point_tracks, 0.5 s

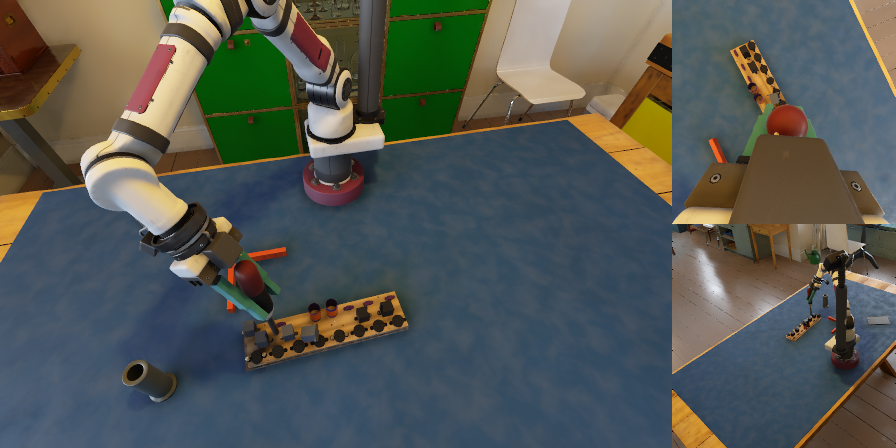R -105 113 461, 49 67 56, -32 74 -59, 30. Camera 614, -3 -64 -77
0: (205.7, 248.9, 0.394)
1: (271.8, 284.7, 0.476)
2: (256.2, 314.8, 0.446)

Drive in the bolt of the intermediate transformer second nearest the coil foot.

0: (208.7, 257.0, 0.405)
1: (267.7, 300.1, 0.478)
2: (261.4, 311.9, 0.466)
